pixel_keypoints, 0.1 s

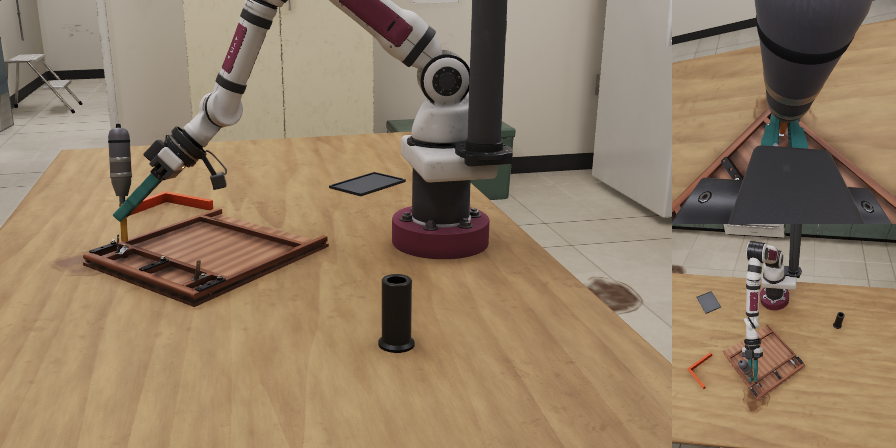R -362 -19 1346, -69 72 6, -2 -10 100, 10. Camera 1254, -2 -95 -33

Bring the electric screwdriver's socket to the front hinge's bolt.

R335407499286484503289482496
